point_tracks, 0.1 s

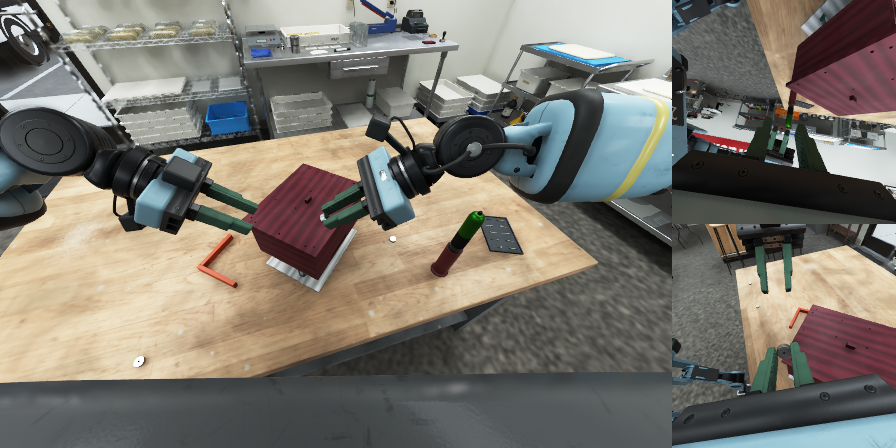R -8 -15 370, -81 40 43, -12 -83 54, 19. L -143 -12 356, 79 37 48, -2 -77 64, 32. Base. Camera 1342, 0 -64 -77
0: (397.9, 178.9, 0.318)
1: (331.7, 224.0, 0.360)
2: (329.2, 204.8, 0.381)
10: (156.4, 180.6, 0.299)
11: (248.8, 204.0, 0.373)
12: (241.0, 228.7, 0.339)
base: (0.000, 0.000, 0.000)

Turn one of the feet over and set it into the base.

0: (378.5, 171.5, 0.309)
1: (326.5, 222.0, 0.374)
2: (324.3, 212.3, 0.384)
10: (120.1, 171.0, 0.282)
11: (216.3, 207.3, 0.372)
12: (205.2, 232.3, 0.339)
